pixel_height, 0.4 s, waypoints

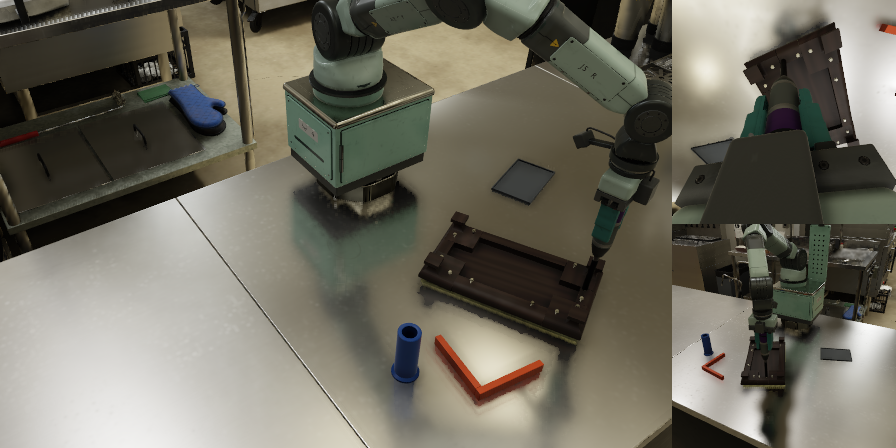R 458 691 798, 0 100 0, -67 0 -74, 33. Camera 882, 0 65 76, 100 0 0

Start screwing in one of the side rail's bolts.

R607222197500495501467
